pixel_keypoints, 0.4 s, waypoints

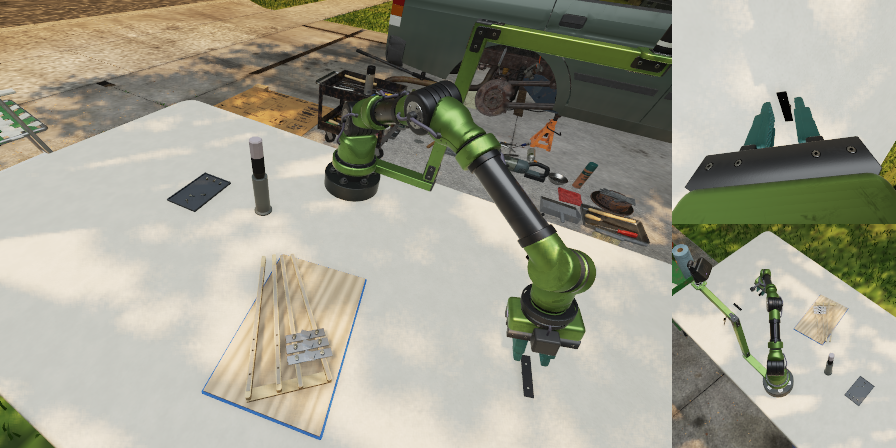R 346 229 535, 21 77 60, 92 5 -39, 30. Camera 562, 8 -72 -69

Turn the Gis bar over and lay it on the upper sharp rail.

R702645544
